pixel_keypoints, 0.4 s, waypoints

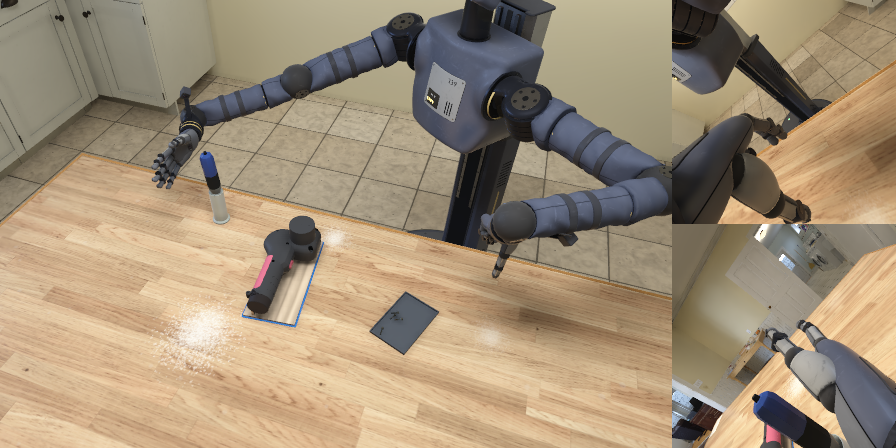R -348 -157 1306, 67 53 -52, -74 48 -48, 48, tips 69 88 87, 34 146 93, 5 156 99, -23 148 93, -49 124 82. L 350 67 1124, -4 71 71, -28 67 -68, 85, tips 15 3 125, 24 -97 126, 7 -97 125, -10 -40 66, -21 -39 60. Base. Camera 1016, 0 -71 -70

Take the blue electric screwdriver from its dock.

R361383488397407487377423489t499500500i500500500m500502499r500499501 L675485500658569502662520498t501500500i500500500m500501500r500500500l500500500 B500500500
